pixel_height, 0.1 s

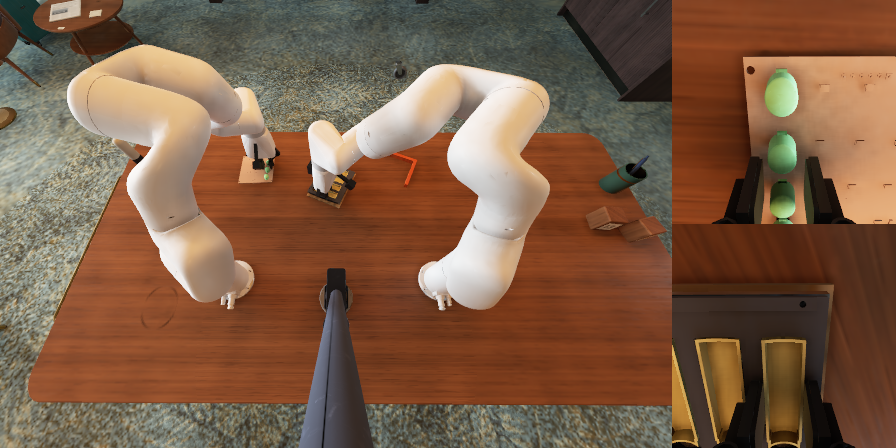R -37 734 480, 0 100 0, -40 0 -92, 24. L -272 745 608, 1 100 -7, -100 1 -4, 25. Camera 786, 0 91 42, 100 0 0

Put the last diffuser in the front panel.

R325188050500500500513 L265161041500500500482
